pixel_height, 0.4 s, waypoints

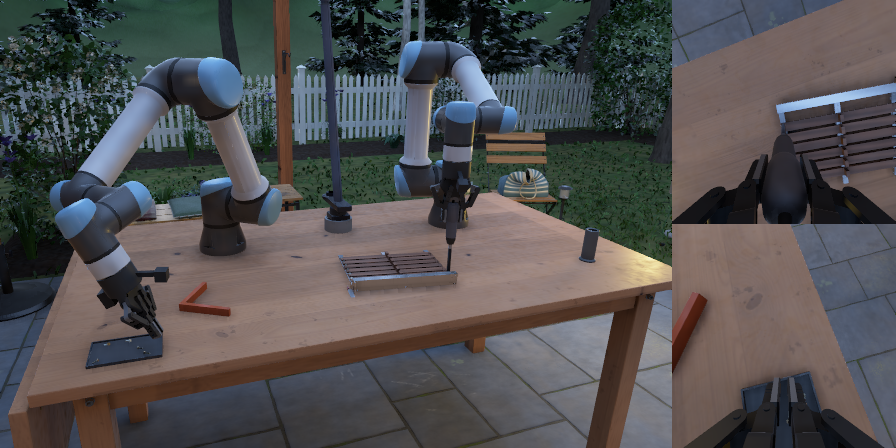R -387 556 946, 41 91 7, 6 5 -100, 8. L 324 418 1321, 0 100 -2, -100 0 1, 34. Camera 612, 0 32 95, 100 -1 0

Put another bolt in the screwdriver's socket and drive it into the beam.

R152325056500500500501 L452213193500500500490
